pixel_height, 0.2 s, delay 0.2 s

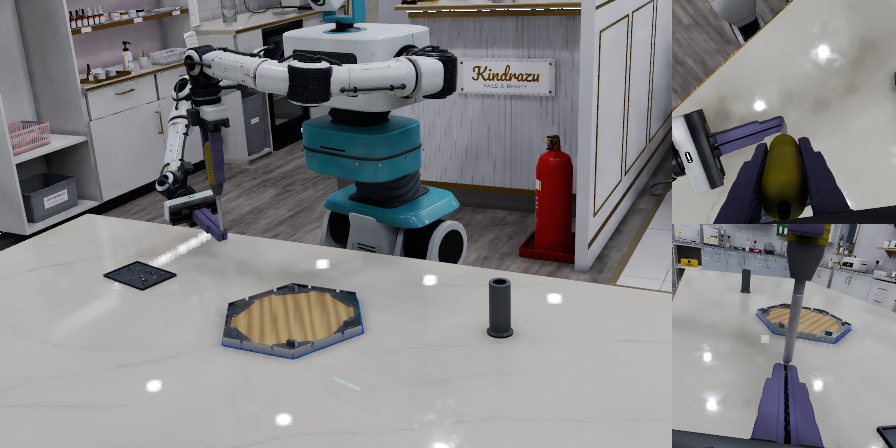R -316 656 1823, 57 24 -79, -81 0 -58, 2. L -309 511 1814, 0 100 -1, 48 0 -88, 34. Base. Camera 721, -2 34 94, 100 7 0

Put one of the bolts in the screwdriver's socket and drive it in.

R220232069499500500498 L215177204500500500490 B500500500
